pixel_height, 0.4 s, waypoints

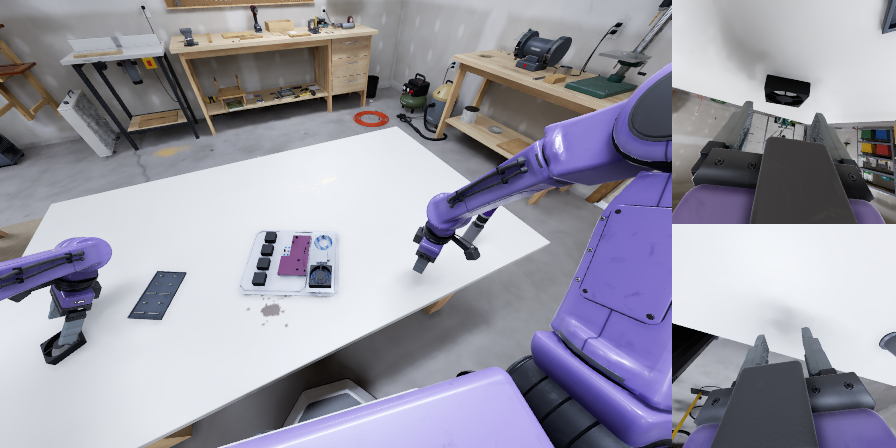R 252 563 347, 1 100 0, 57 -1 82, 49. L -682 588 177, -44 71 -55, 78 1 -62, 84. Base. Camera 652, 0 75 66, 100 0 0

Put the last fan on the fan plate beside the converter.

R421260089 L056341028
